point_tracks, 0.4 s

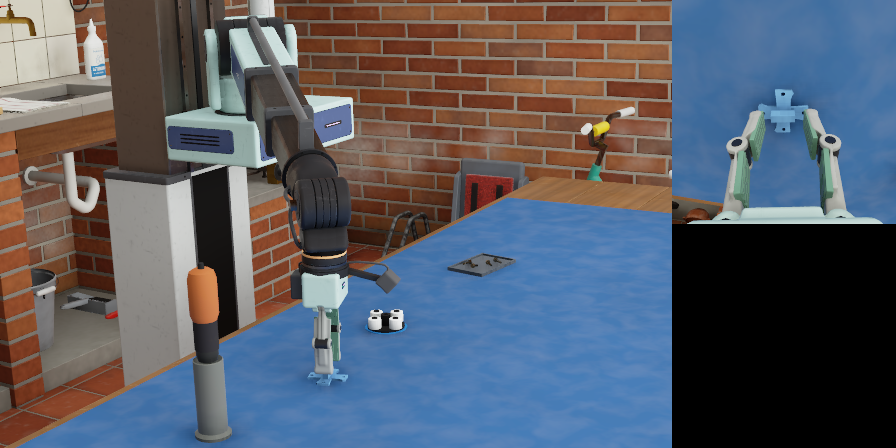R -12 191 1607, 3 97 25, -20 25 -95, 40. Base. Camera 1379, -4 -97 -25
0: (323.9, 276.4, 1.577)
1: (330.9, 348.8, 1.635)
2: (322.2, 364.2, 1.578)
base: (0.000, 0.000, 0.000)

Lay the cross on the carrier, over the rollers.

0: (320.7, 276.3, 1.578)
1: (328.7, 348.8, 1.636)
2: (320.1, 364.0, 1.579)
